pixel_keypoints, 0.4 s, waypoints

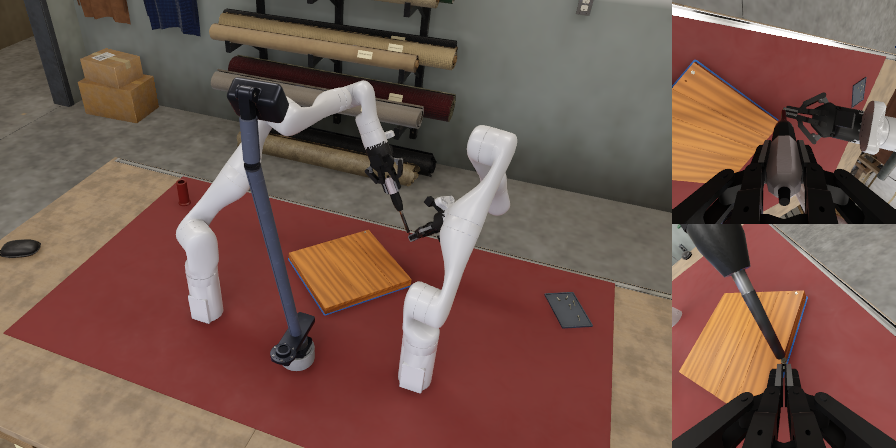R 263 40 1928, -68 38 63, 65 -10 75, 2. L 179 -125 1897, 36 90 26, 86 -21 -47, 29. Camera 2074, 1 -80 -60

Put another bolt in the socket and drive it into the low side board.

R606493499577514501579514497 L541390500559438502549443498
